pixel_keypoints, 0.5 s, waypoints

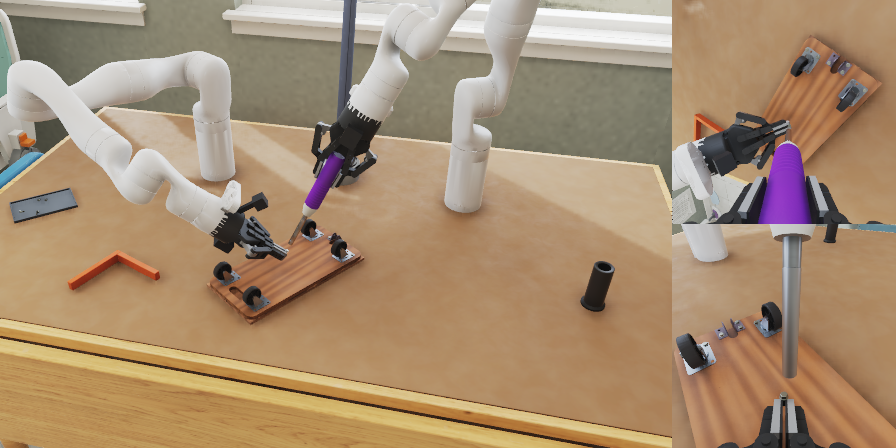R -129 56 1320, 76 47 45, 13 57 -81, 2. L -14 -102 1223, -48 75 45, 86 51 7, 36. Camera 868, 0 -82 -57

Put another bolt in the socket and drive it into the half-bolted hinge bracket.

R392498500438534498439542502 L519357510498440509478422510
